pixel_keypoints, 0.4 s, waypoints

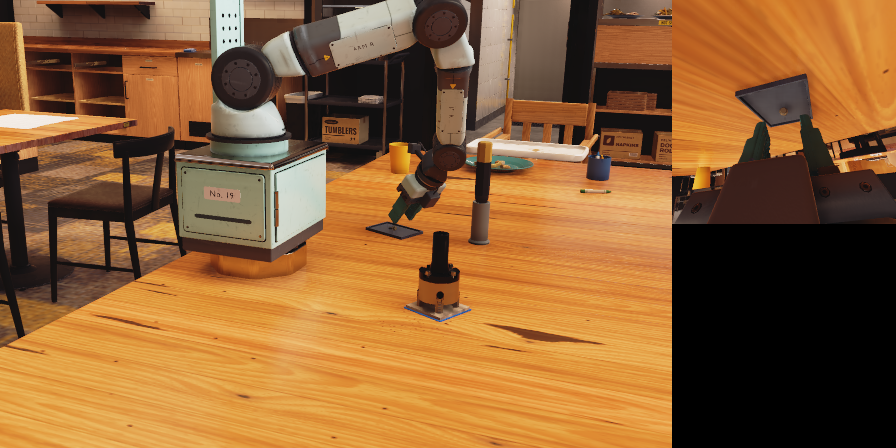R 154 -22 1767, -39 62 68, -79 16 -59, 38. Camera 498, 1 -96 -27

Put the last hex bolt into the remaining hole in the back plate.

R589439500575485502555491499
